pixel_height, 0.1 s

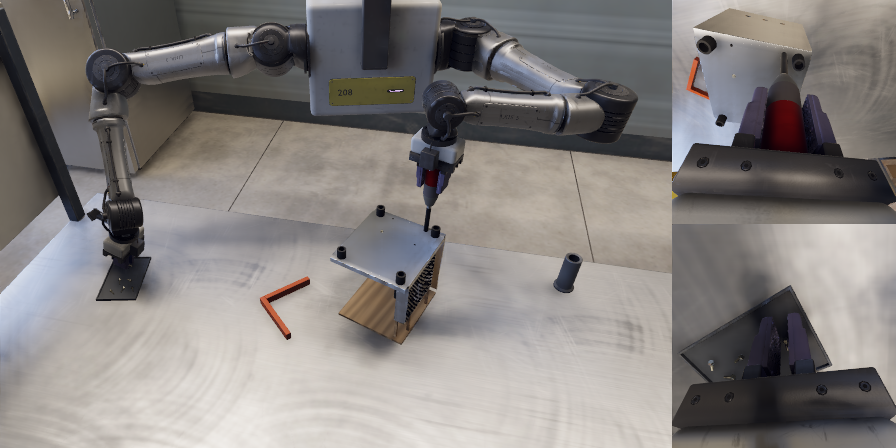R -550 939 989, -29 95 10, 33 0 94, 12. L 197 639 904, -1 100 0, 84 1 -54, 34. Base. Camera 960, 0 64 77, 100 1 0

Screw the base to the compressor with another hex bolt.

R125260021496500489500 L431182316499500500466
